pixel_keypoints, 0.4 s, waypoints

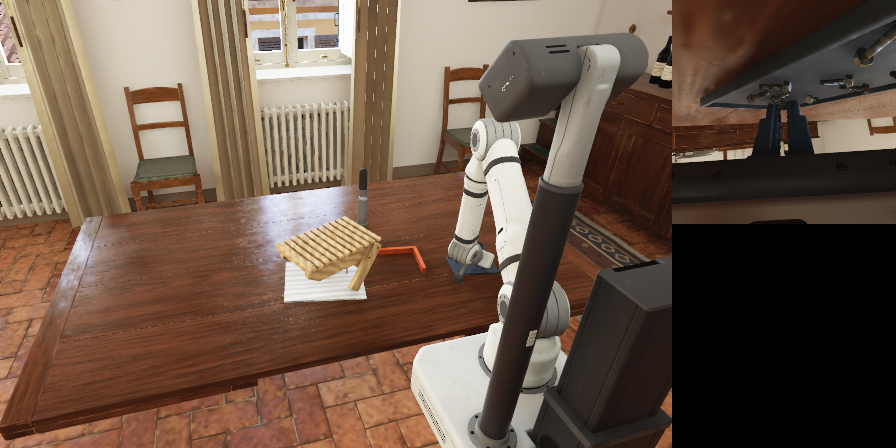R 493 118 1492, 54 18 82, -76 -33 57, 6. Base. Camera 874, 0 -86 -50

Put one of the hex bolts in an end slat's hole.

R605472477621501468618498466
